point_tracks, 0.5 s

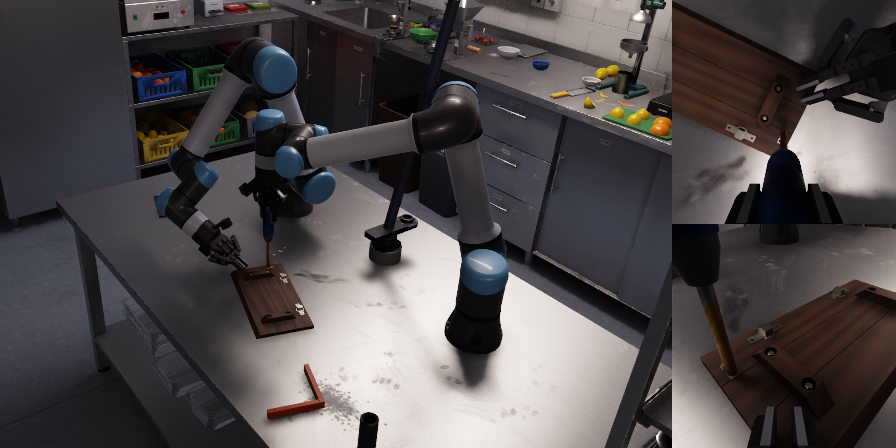R -283 112 1975, 76 65 1, -38 45 -81, 10. L -191 -33 1915, -6 87 50, -71 -38 58, 32. Camera 1892, 5 -87 -50
0: (206.9, 234.6, 1.974)
1: (240.6, 258.9, 1.987)
2: (235.5, 264.0, 1.963)
10: (267.9, 173.1, 1.855)
11: (261.4, 208.0, 1.930)
12: (273.6, 214.9, 1.899)

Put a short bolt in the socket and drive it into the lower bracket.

0: (206.9, 236.7, 1.977)
1: (240.6, 261.0, 1.990)
2: (235.5, 266.1, 1.966)
10: (267.7, 174.7, 1.858)
11: (262.4, 210.0, 1.930)
12: (272.3, 215.7, 1.905)
